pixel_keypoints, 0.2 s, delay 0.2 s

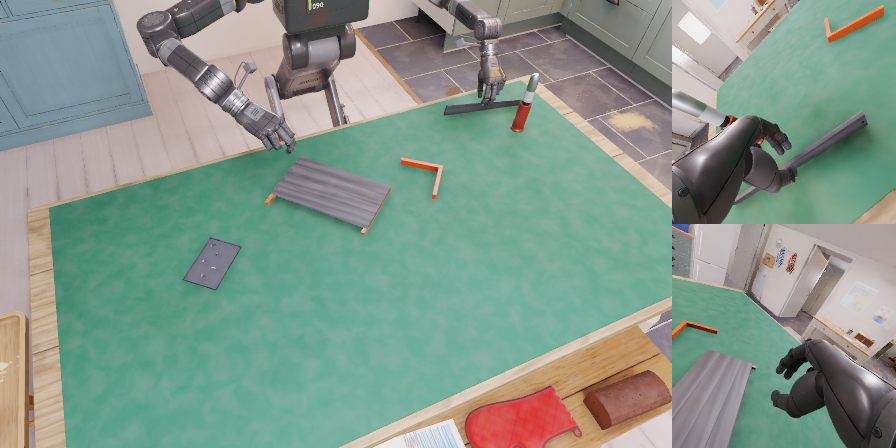R -133 -197 1246, 36 62 70, 75 24 -61, 24, tips 15 27 124, 24 66 125, 6 67 125, -10 40 66, -21 39 60. L 510 -438 1706, -1 65 76, -22 -74 63, 26, tips 15 -27 124, 23 -68 125, 7 -67 126, -10 -40 66, -21 -39 59. Base. Camera 1826, 1 -65 -76

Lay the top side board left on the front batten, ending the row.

R425328500442381498452385502t500500500i500500500r500500500l500500500 L652268504641307506647321502t500500500i500499501r500500500
